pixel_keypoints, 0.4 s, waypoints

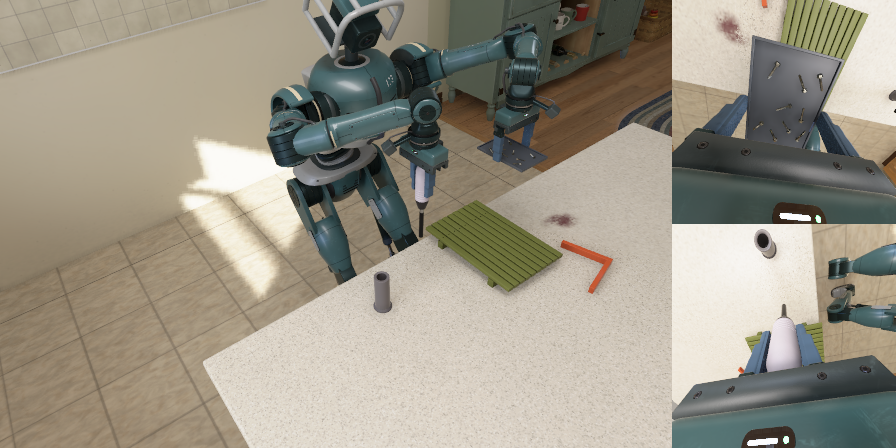R 200 -84 1185, 8 77 64, -56 -49 67, 33. L 451 -192 1312, 8 77 64, -83 41 -39, 96. Base. Camera 1010, -9 -77 -64

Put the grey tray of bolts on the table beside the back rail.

R586377500587446509582441490 L680322499660396500688375497 B500563500
